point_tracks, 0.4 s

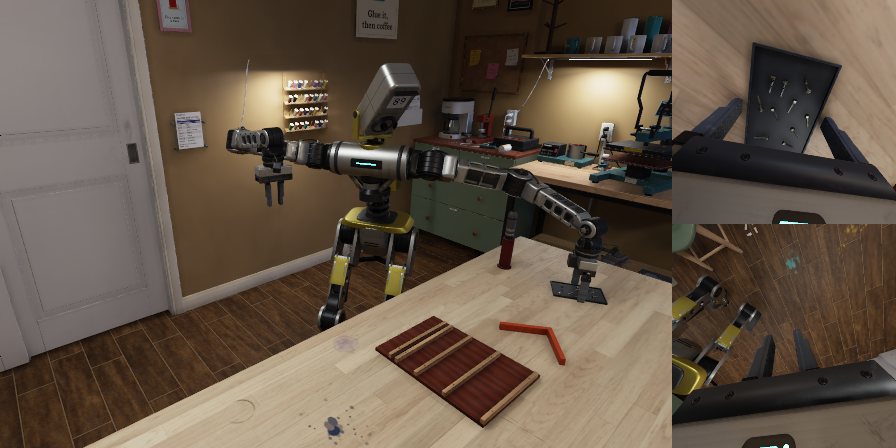R -200 -73 1366, -1 93 36, -87 17 -46, 27. L 767 207 1320, 0 94 35, -35 33 -88, 110. Base. Camera 679, 0 -93 -36
0: (272.3, 164.7, 1.322)
1: (280.8, 199.6, 1.376)
2: (267.2, 201.7, 1.355)
10: (585.3, 253.9, 1.277)
11: (580.5, 298.3, 1.263)
12: (574.0, 279.1, 1.377)
base: (0.000, 0.000, 0.000)

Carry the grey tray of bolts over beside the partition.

0: (272.3, 164.6, 1.322)
1: (280.7, 199.6, 1.376)
2: (267.2, 201.7, 1.355)
10: (585.1, 254.0, 1.277)
11: (579.5, 296.5, 1.273)
12: (574.3, 280.8, 1.366)
